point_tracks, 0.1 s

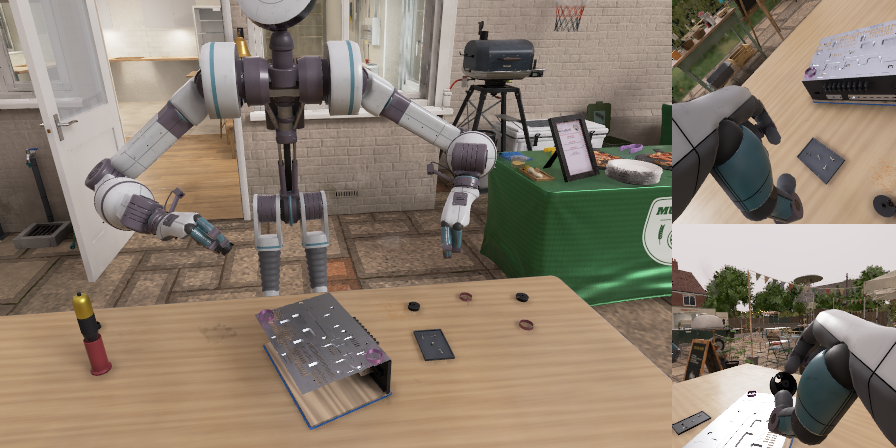R -260 61 1045, 80 57 17, 34 -21 -92, 14, tips 24 34 133, 26 82 135, 9 55 79. L 295 74 1145, 1 91 42, 30 -40 87, 28, tips 24 -24 133, 25 -92 135, 9 -55 93. Base. Camera 782, -1 -91 -42
0: (182.0, 219.8, 1.025)
1: (224.7, 249.7, 1.061)
2: (226.4, 247.5, 1.030)
3: (0.024, 0.034, 0.133)
4: (0.026, 0.082, 0.135)
5: (0.009, 0.055, 0.079)
10: (452.9, 208.7, 1.095)
11: (448.9, 247.1, 1.166)
12: (447.4, 255.6, 1.124)
13: (0.024, -0.024, 0.133)
14: (0.025, -0.092, 0.135)
15: (0.009, -0.055, 0.093)
base: (0.000, 0.000, 0.000)

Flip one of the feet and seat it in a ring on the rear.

0: (185.4, 216.3, 1.021)
1: (230.7, 242.8, 1.050)
2: (231.7, 241.1, 1.032)
3: (0.025, 0.041, 0.131)
4: (0.027, 0.075, 0.133)
5: (0.009, 0.056, 0.079)
10: (452.9, 208.7, 1.095)
11: (448.9, 247.0, 1.166)
12: (447.4, 255.5, 1.124)
14: (0.024, -0.092, 0.135)
